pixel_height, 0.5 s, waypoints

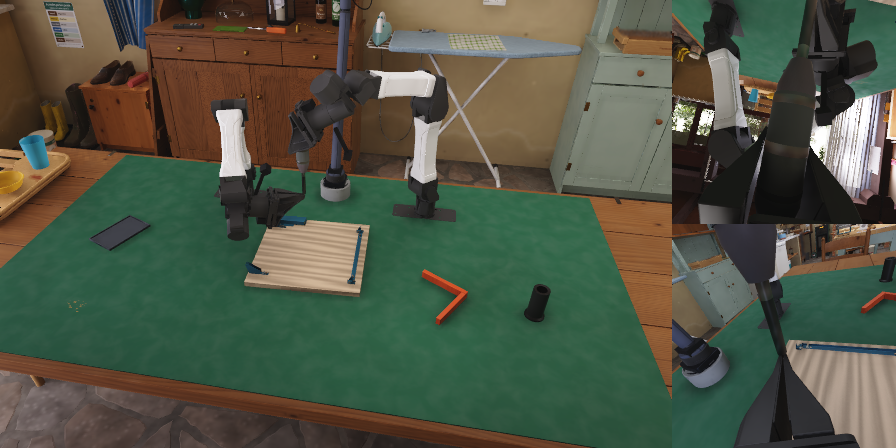R -98 762 1208, 95 22 24, 24 1 -97, 1. L -110 615 1212, -84 50 18, -20 2 -98, 35. Camera 916, 0 58 82, 100 0 0

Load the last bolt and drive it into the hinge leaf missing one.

R300195154500500500515 L293147301500500500490
